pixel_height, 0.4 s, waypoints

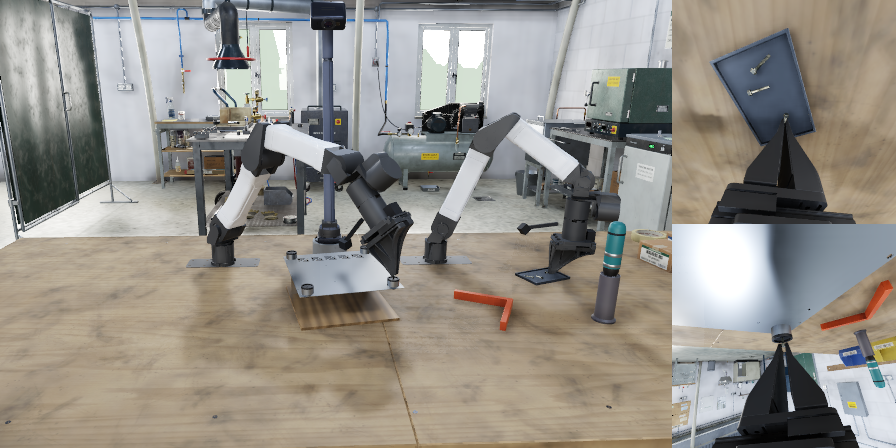R 120 389 1027, 52 74 -42, 62 1 78, 6. L 571 487 1290, -1 100 0, 14 0 99, 1. Camera 502, 0 27 96, 100 0 0

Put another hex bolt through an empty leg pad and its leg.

R392270111499500500494 L550269015500500500499
